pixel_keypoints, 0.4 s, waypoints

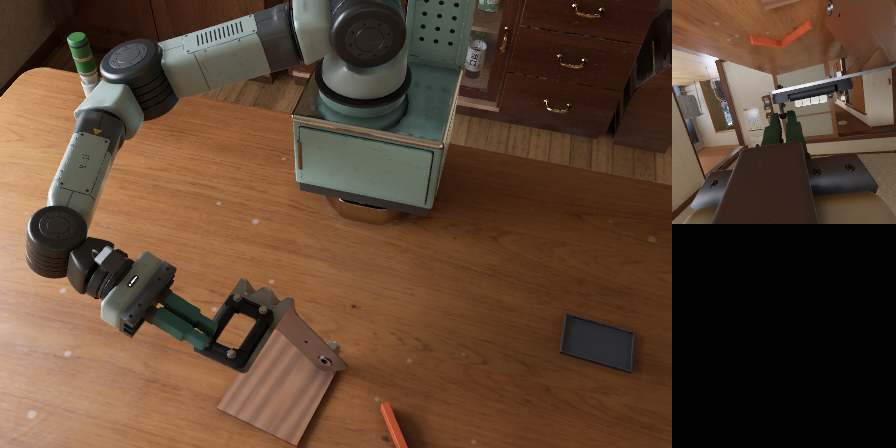R -172 141 895, 85 52 -1, 44 -70 56, 11. Camera 1002, 1 -64 -77

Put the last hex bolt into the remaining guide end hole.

R288598523360669509369651502
